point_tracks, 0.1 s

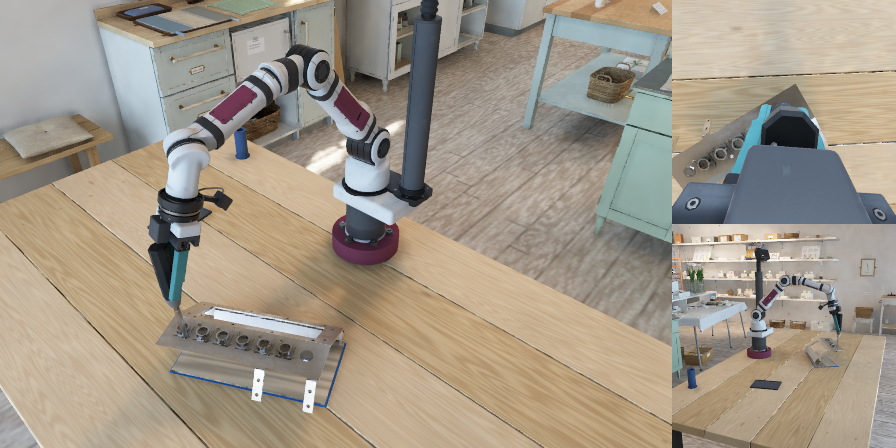R -280 107 897, -23 89 40, -64 -45 62, 28. Camera 850, 0 -81 -59
0: (176.9, 223.3, 0.848)
1: (175.6, 293.7, 0.882)
2: (163.0, 278.8, 0.912)

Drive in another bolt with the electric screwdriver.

0: (181.8, 221.4, 0.854)
1: (174.9, 287.4, 0.895)
2: (169.7, 281.2, 0.907)
